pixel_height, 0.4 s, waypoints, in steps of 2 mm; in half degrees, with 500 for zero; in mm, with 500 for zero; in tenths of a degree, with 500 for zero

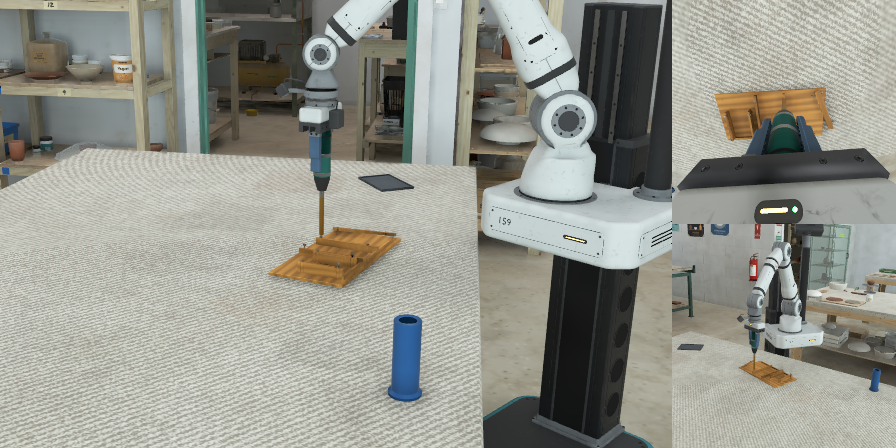R -26 394 1683, 0 100 0, 39 0 92, 35. Base. Camera 1335, 0 30 95, 100 -1 0

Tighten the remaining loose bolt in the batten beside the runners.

R315157478500502500490
